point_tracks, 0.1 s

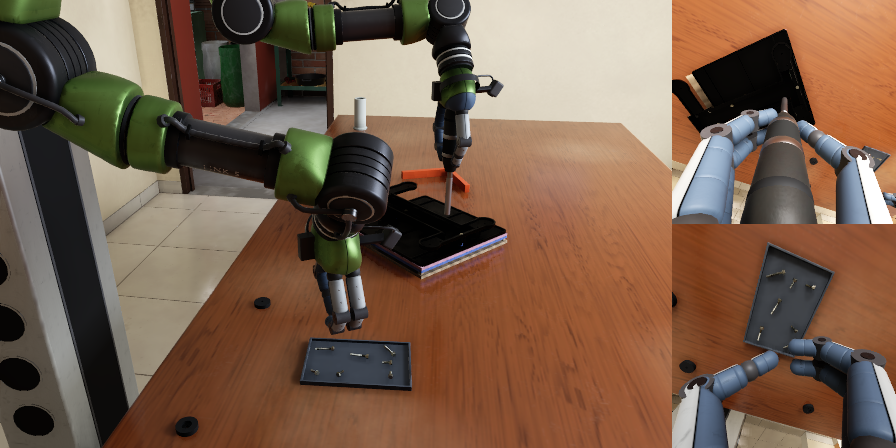R 0 127 740, 1 91 42, 34 39 -85, 10, tips 0 -14 130, 12 13 131, -12 13 131. L 208 -123 1000, 3 90 44, 17 43 -89, 20, tips 0 20 144, 12 -16 146, -12 -17 146. Base. Camera 511, -2 -91 -42
0: (333.7, 238.1, 0.690)
1: (331.3, 313.1, 0.753)
2: (339.0, 325.4, 0.728)
3: (0.000, -0.014, 0.130)
4: (0.012, 0.013, 0.131)
5: (-0.012, 0.013, 0.131)
10: (455.6, 86.9, 0.948)
11: (455.0, 157.9, 0.983)
12: (447.2, 150.8, 1.018)
13: (0.000, 0.020, 0.144)
14: (0.012, -0.016, 0.146)
15: (-0.012, -0.017, 0.146)
base: (0.000, 0.000, 0.000)

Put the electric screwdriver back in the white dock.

0: (333.7, 238.1, 0.690)
1: (331.3, 313.1, 0.753)
2: (339.0, 325.3, 0.728)
4: (0.012, 0.013, 0.130)
5: (-0.012, 0.013, 0.130)
10: (455.5, 86.4, 0.947)
11: (453.4, 156.1, 0.989)
12: (448.6, 151.7, 1.011)
13: (0.000, -0.011, 0.128)
14: (0.012, 0.006, 0.136)
15: (-0.012, 0.008, 0.134)
